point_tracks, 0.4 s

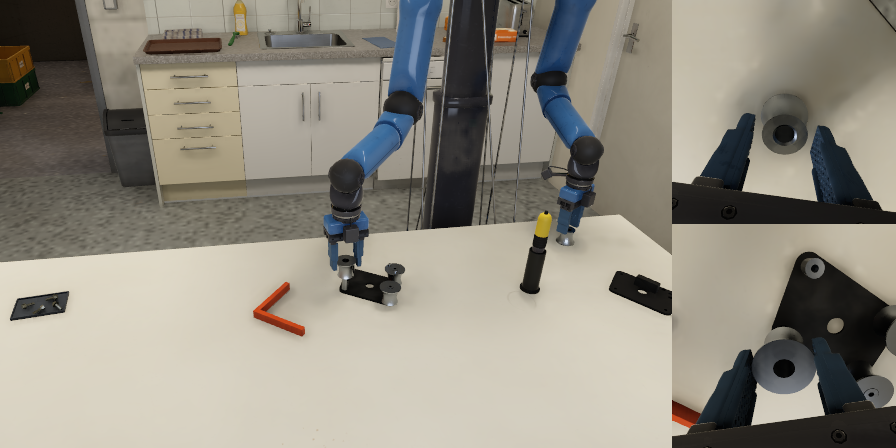R 23 89 1306, 0 87 49, 95 -15 26, 49. L 647 4 1528, -1 87 49, 78 -31 55, 50. Base. Camera 802, 1 -87 -49
0: (345.1, 216.3, 1.247)
1: (330.7, 262.9, 1.297)
2: (358.4, 258.2, 1.315)
10: (577.0, 185.4, 1.468)
11: (574.1, 220.5, 1.547)
12: (560.4, 228.3, 1.508)
base: (0.000, 0.000, 0.000)

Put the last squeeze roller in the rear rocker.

0: (345.1, 224.8, 1.259)
1: (332.8, 270.5, 1.309)
2: (356.3, 266.3, 1.325)
10: (575.9, 190.1, 1.477)
11: (569.3, 227.0, 1.544)
12: (563.5, 230.4, 1.527)
